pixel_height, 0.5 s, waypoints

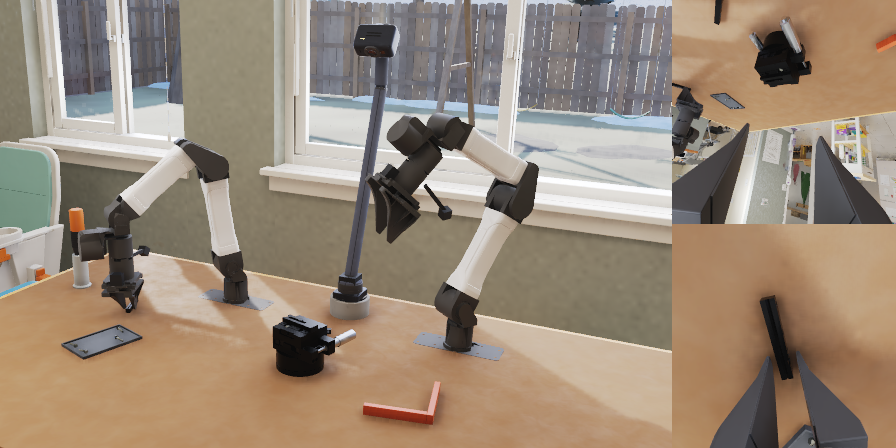R -504 712 1681, 0 100 0, 100 0 -2, 24. L 114 437 1436, -63 76 -18, 28 0 -96, 64. Camera 728, 1 28 96, 100 -2 0

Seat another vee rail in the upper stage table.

R129304014500501500476 L386232291500500500500
